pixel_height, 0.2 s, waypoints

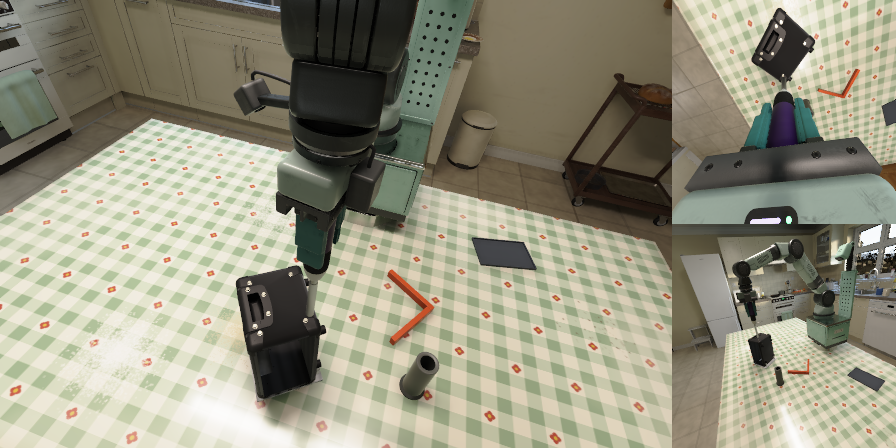R 6 267 242, -3 100 2, 41 -1 91, 30. Camera 651, 6 70 71, 100 -9 0

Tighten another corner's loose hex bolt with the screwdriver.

R319238384498500497470
